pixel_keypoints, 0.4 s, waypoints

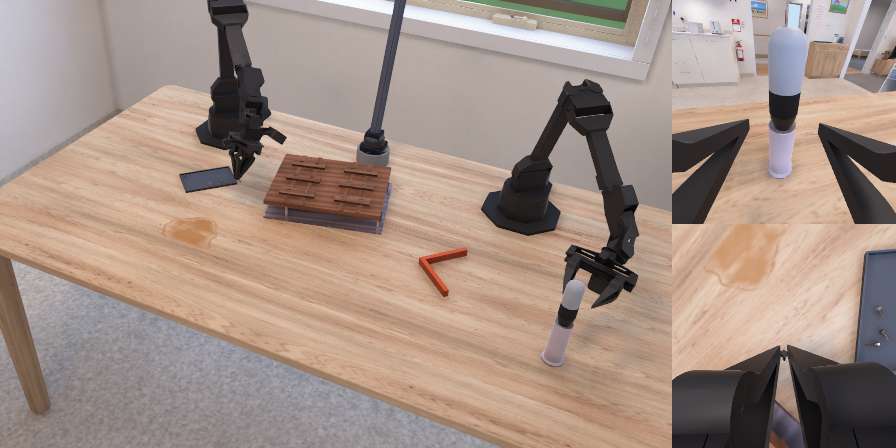R -263 -132 1865, -21 94 27, -49 -34 80, 6. L 505 151 1430, -64 64 -43, -75 -41 51, 62. Camera 1085, 4 -81 -59

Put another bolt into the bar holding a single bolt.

R431363498423429489419427483 L768550500
